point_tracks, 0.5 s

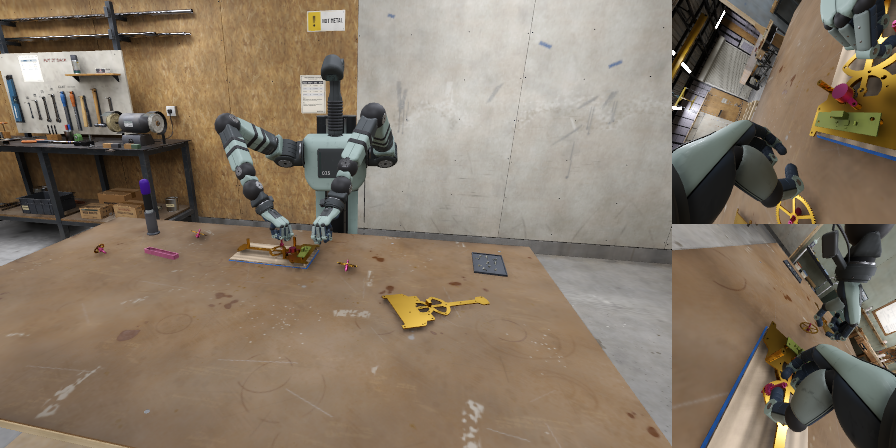R -188 60 1267, 2 95 32, 88 13 -46, 7, tips 15 25 90, 15 54 92, 5 36 62, -8 34 55. L -41 65 1156, 6 99 13, 62 -14 77, 8, tips 15 -25 91, 15 -54 92, 5 -36 62, -8 -34 55. Base. Camera 526, 0 -94 -34
0: (278.6, 207.1, 1.229)
1: (277.9, 239.6, 1.273)
2: (284.3, 240.8, 1.261)
3: (0.015, 0.025, 0.090)
4: (0.015, 0.054, 0.092)
5: (0.005, 0.036, 0.062)
6: (-0.008, 0.034, 0.055)
10: (319.7, 205.8, 1.141)
11: (324.9, 242.6, 1.167)
12: (319.3, 244.2, 1.146)
13: (0.015, -0.025, 0.091)
14: (0.015, -0.054, 0.092)
15: (0.005, -0.036, 0.062)
16: (-0.008, -0.034, 0.055)
base: (0.000, 0.000, 0.000)

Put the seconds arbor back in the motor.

0: (278.5, 207.1, 1.229)
1: (278.7, 239.8, 1.272)
2: (283.4, 240.7, 1.263)
3: (0.015, 0.030, 0.090)
4: (0.015, 0.046, 0.092)
10: (319.6, 205.8, 1.140)
11: (324.9, 242.5, 1.167)
12: (319.2, 244.2, 1.145)
13: (0.014, -0.024, 0.091)
16: (-0.008, -0.034, 0.056)
